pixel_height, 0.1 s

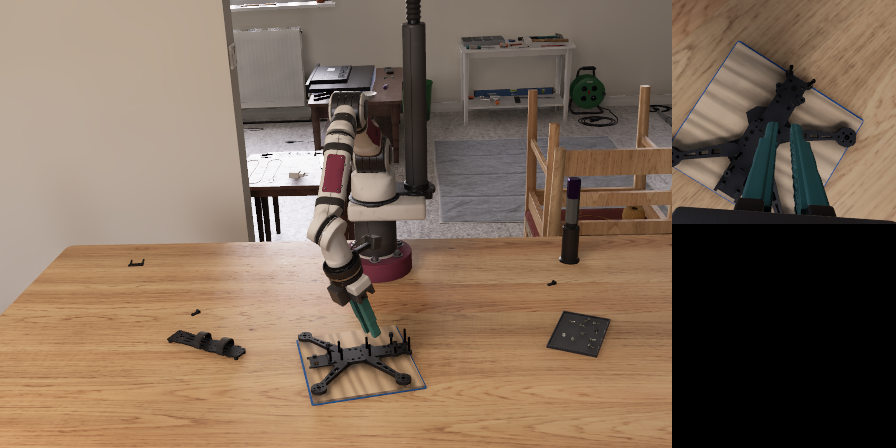R 23 748 1276, 28 94 20, 60 -1 -80, 13. Camera 830, -2 38 92, 100 6 0

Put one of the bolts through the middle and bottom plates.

R385325088497483501500
